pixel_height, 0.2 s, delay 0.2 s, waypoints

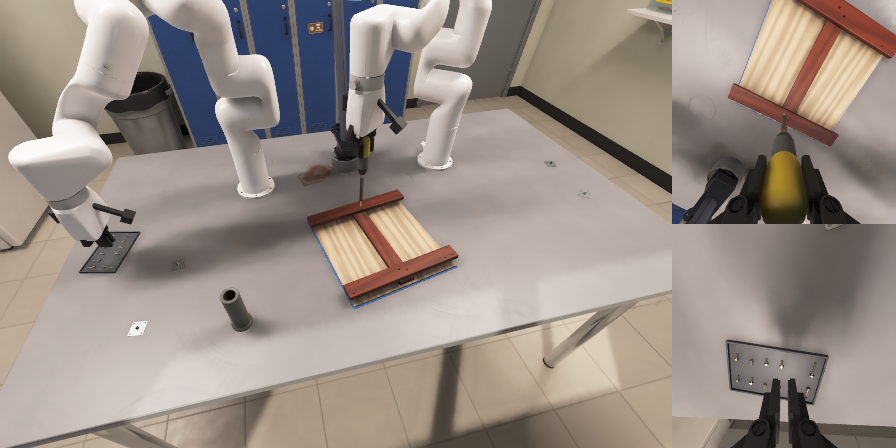R -612 576 534, -11 99 10, 11 11 -99, 8. L 63 415 699, 0 100 0, -64 0 -77, 34. Camera 658, -1 71 71, 100 2 0

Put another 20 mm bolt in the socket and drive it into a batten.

R072243072493505510501 L363144244500500500466
